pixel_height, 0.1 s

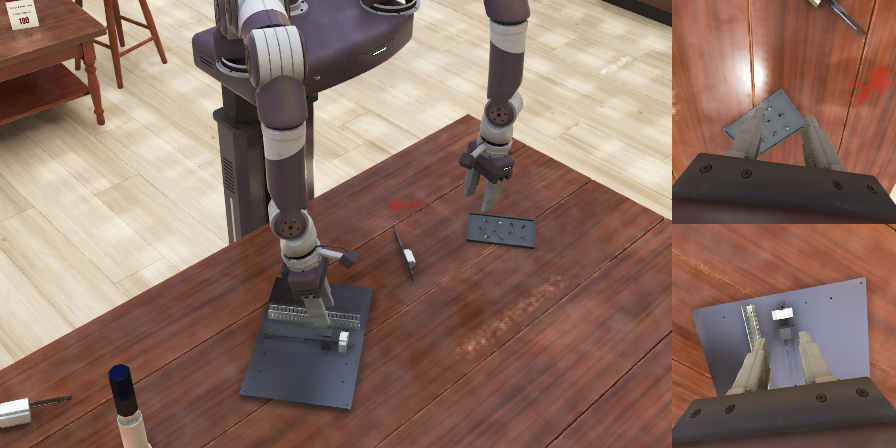R -17 1120 1105, 26 97 -4, -15 0 -99, 38. L 310 1108 1429, -10 99 -1, -56 -5 83, 48. Base. Camera 1218, 0 64 77, 100 -1 0

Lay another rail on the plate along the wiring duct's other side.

R322309098 L459210093496515506505 B500500500
